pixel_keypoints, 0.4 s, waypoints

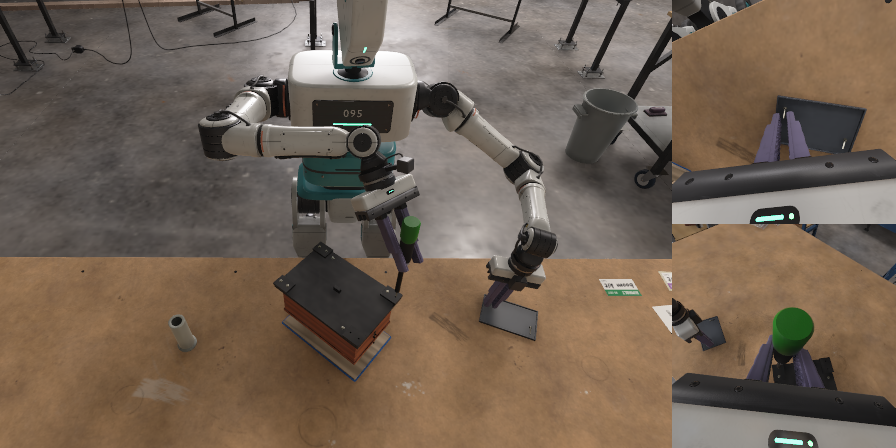R 150 76 855, 37 91 17, -82 41 -41, 30. L 430 216 1160, -16 67 73, 98 20 3, 12. Base. Camera 1767, 2 -69 -72

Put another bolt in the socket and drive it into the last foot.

R551478507575554500568560514 L672580508656618507648616507 B500500500
